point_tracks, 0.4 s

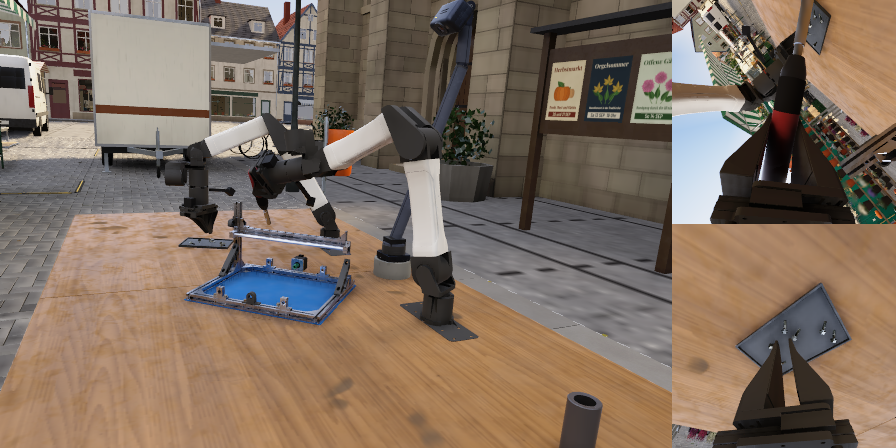R -399 19 1553, -5 98 21, 90 13 -42, 13. L -207 -93 1331, -83 8 55, -31 76 -57, 31. Camera 408, 5 -98 -21
0: (207.4, 191.0, 1.528)
1: (203.4, 228.2, 1.560)
2: (211.8, 229.7, 1.546)
10: (293.0, 182.9, 1.265)
11: (254.2, 195.4, 1.316)
12: (261.8, 181.7, 1.346)

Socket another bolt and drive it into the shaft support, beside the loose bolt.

0: (203.9, 191.0, 1.525)
1: (199.1, 228.6, 1.553)
2: (209.2, 229.5, 1.547)
10: (293.0, 182.9, 1.264)
11: (254.9, 194.0, 1.319)
12: (261.0, 183.0, 1.343)
